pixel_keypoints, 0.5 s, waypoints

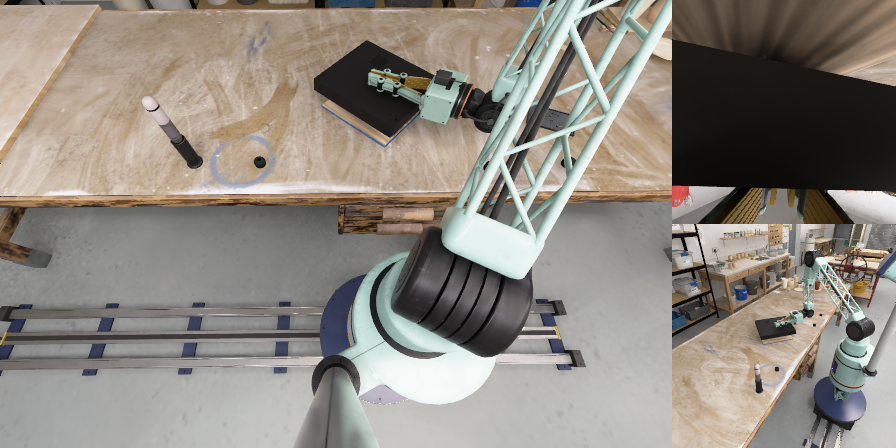R 120 -433 778, -87 -41 29, -49 79 -37, 6. Base. Head -26 65. Camera 653, 0 -42 -91

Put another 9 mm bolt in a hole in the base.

R576299504540280499537286504
